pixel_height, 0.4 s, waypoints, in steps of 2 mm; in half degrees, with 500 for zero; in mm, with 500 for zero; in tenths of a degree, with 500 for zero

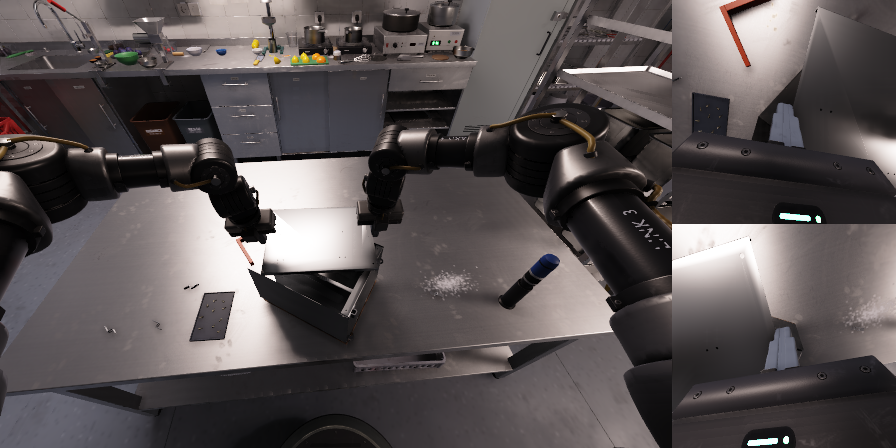R 110 545 479, 1 98 17, 100 -2 4, 0. L -202 546 453, 5 97 26, 100 -7 6, 0. Base. Camera 1513, 0 73 68, 100 0 0

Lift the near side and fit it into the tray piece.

R371231485500499503500 L265238485500501498500 B500500500
